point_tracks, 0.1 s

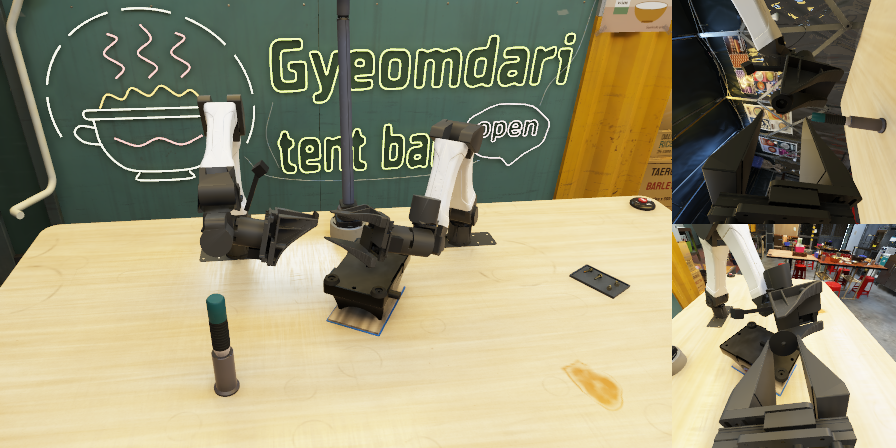R -49 -8 1047, 98 15 15, 12 23 -97, 33. L -6 3 1056, -93 -13 -35, -21 96 21, 52. Camera 761, 1 -87 -49
0: (249.5, 209.2, 1.029)
1: (309.4, 215.9, 1.073)
2: (311.3, 221.9, 1.022)
10: (385.7, 231.9, 1.098)
11: (328.1, 241.6, 1.063)
12: (335.7, 207.1, 1.049)

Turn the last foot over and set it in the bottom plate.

0: (249.5, 209.2, 1.029)
1: (309.4, 216.1, 1.071)
2: (311.2, 221.8, 1.024)
10: (384.9, 231.3, 1.097)
11: (327.1, 240.6, 1.063)
12: (334.9, 206.1, 1.048)
